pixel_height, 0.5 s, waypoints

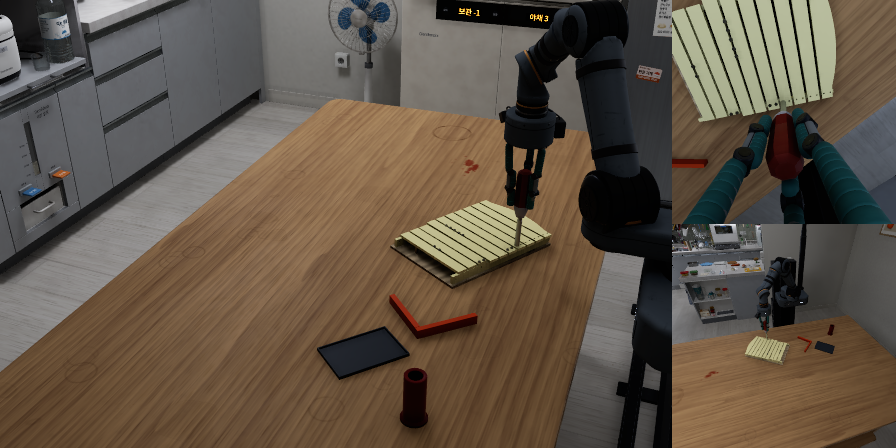R 387 794 1508, 1 100 1, 43 -2 90, 32. Base. Camera 945, -1 49 87, 100 2 0

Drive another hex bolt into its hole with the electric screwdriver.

R521200144500501499487 B500501500
